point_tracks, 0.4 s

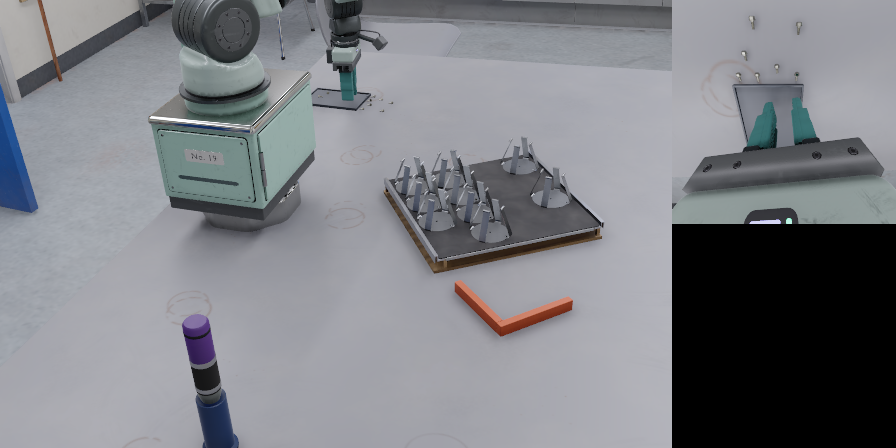R 32 -318 1992, 7 85 52, -23 52 -82, 24. Camera 812, -7 -85 -52
0: (345.1, 43.8, 1.930)
1: (350.2, 88.1, 2.010)
2: (346.3, 95.2, 1.974)

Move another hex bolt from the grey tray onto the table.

0: (316.5, 36.9, 1.969)
1: (321.1, 80.6, 2.050)
2: (320.0, 87.5, 2.013)
